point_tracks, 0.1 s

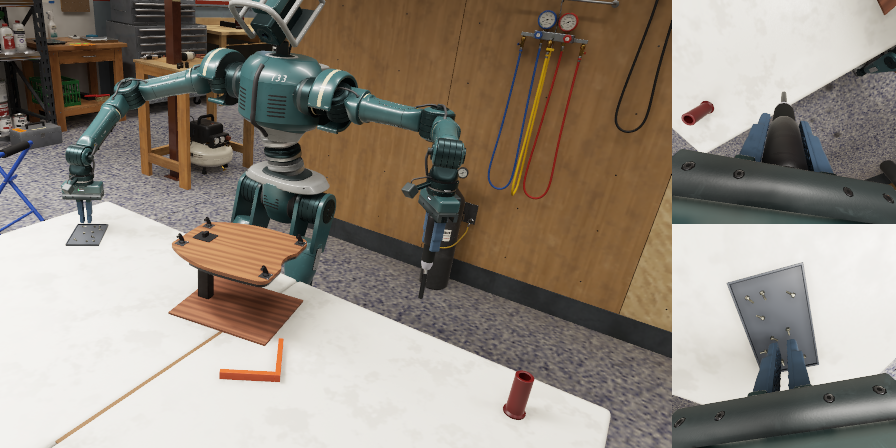R -792 -16 1685, -10 91 40, -98 -2 -20, 10. L 216 40 1210, -10 91 41, -23 -42 88, 35. Base. Camera 808, 10 -91 -41
0: (81.4, 182.2, 1.637)
1: (90.1, 217.9, 1.688)
2: (80.0, 217.7, 1.682)
10: (439.5, 191.6, 1.161)
11: (425.5, 235.3, 1.234)
12: (434.8, 246.2, 1.186)
base: (0.000, 0.000, 0.000)

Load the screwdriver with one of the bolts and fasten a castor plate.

0: (79.6, 183.3, 1.640)
1: (88.2, 218.9, 1.692)
2: (78.3, 218.4, 1.688)
10: (439.5, 191.1, 1.161)
11: (426.7, 236.2, 1.228)
12: (433.6, 244.2, 1.192)
